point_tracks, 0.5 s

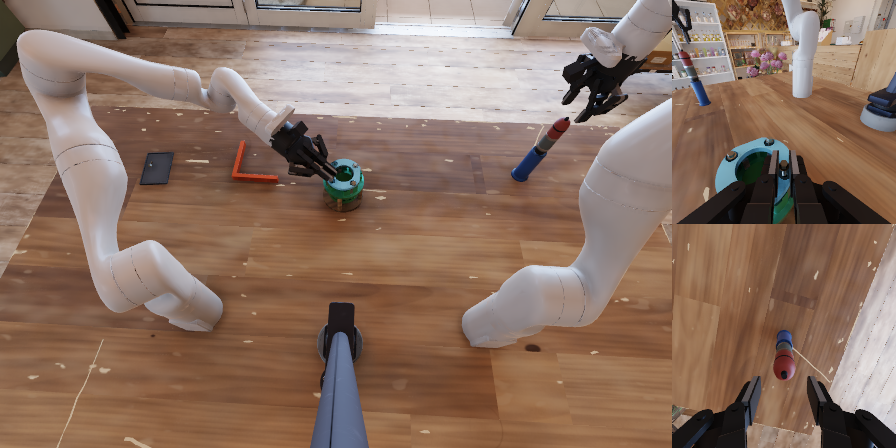R 537 -264 739, 0 45 89, -21 -87 44, 50. L -25 -131 821, 79 61 7, -56 76 -35, 11. Camera 806, 0 -45 -89
0: (617.8, 55.5, 0.632)
1: (585.4, 115.8, 0.723)
2: (568.7, 93.3, 0.754)
10: (286.0, 139.3, 0.813)
11: (321.3, 174.1, 0.815)
12: (328.3, 165.4, 0.826)

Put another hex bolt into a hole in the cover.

10: (286.2, 141.1, 0.817)
11: (322.6, 174.3, 0.822)
12: (327.1, 168.6, 0.829)
